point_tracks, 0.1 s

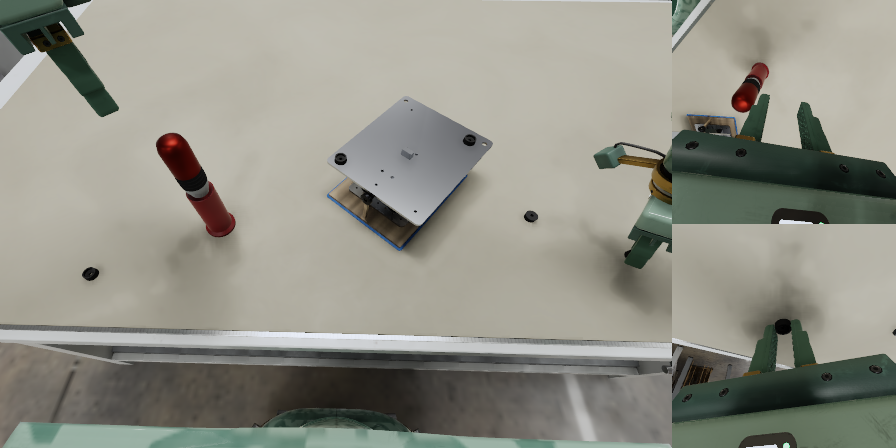R 445 42 457, 25 67 70, 69 -63 36, 19. L -255 -140 330, 0 50 86, -63 -67 39, 36. Base. Camera 449, 0 -51 -86
0: (682.4, 190.7, 0.373)
1: (634.5, 260.7, 0.450)
2: (643.5, 243.3, 0.464)
10: (-17.1, -54.5, 0.226)
11: (85.4, 77.2, 0.341)
12: (102.6, 103.8, 0.319)
base: (0.000, 0.000, 0.000)

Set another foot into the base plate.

0: (664.4, 181.1, 0.360)
1: (619.7, 252.7, 0.439)
2: (625.0, 235.4, 0.453)
10: (-16.9, -54.0, 0.227)
11: (85.5, 77.4, 0.341)
12: (102.6, 103.9, 0.319)
